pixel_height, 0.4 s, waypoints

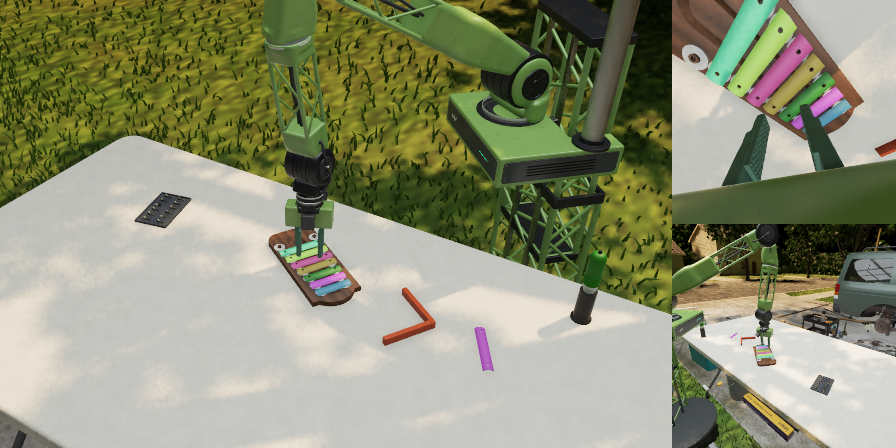R -55 1059 1323, -1 99 -14, 100 0 -9, 40. Base. Camera 1123, 1 59 81, 100 -1 0

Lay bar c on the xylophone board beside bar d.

R309254064500500500500 B494506501
